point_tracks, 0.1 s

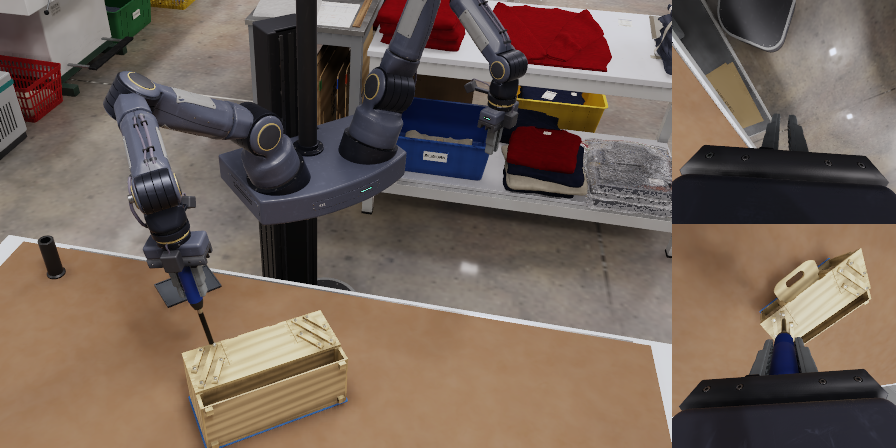R -275 125 1249, 15 81 56, 98 -7 -17, 30. L 401 -197 1681, -3 79 61, 67 -44 60, 11. Base. Camera 1186, 2 -79 -62
0: (173.1, 238.1, 1.182)
1: (179.1, 289.0, 1.253)
2: (203.7, 287.7, 1.245)
10: (499.3, 104.8, 1.607)
11: (493.9, 144.5, 1.690)
12: (487.5, 149.0, 1.672)
base: (0.000, 0.000, 0.000)

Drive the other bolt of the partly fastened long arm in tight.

0: (172.0, 236.7, 1.193)
1: (186.4, 287.0, 1.261)
2: (196.3, 286.2, 1.257)
10: (499.2, 104.7, 1.607)
11: (493.9, 144.4, 1.690)
12: (487.5, 148.9, 1.671)
